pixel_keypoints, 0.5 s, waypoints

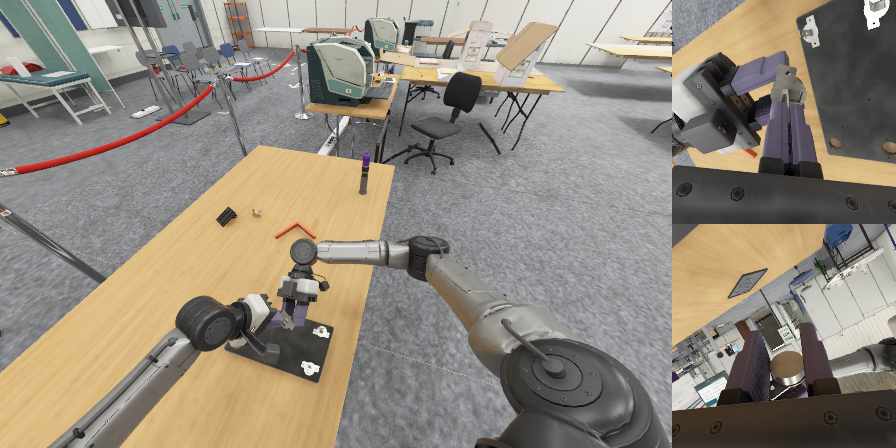R -111 246 577, -15 95 -27, 87 0 -50, 28. L -145 224 534, 47 31 83, -61 79 5, 0. Base. Head -50 46. Camera 1533, 0 -69 -72

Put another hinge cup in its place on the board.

R465571500447637506465645494 L396642500437641500440636501 B500500500 E501501
